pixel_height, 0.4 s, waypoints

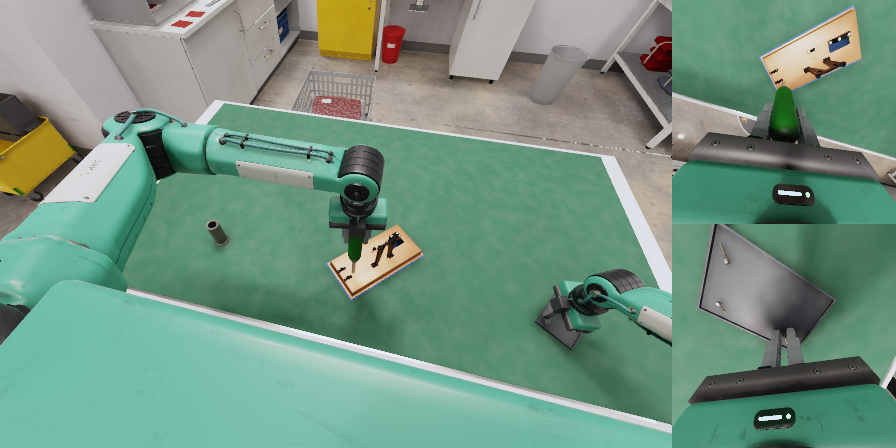R 576 758 220, 0 100 0, -14 0 -99, 10. L 44 532 334, 2 100 4, 100 -2 -6, 33. Base. Camera 773, 0 82 57, 100 0 0

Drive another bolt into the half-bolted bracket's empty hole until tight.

R549317015500500500490 L355237243500500500490
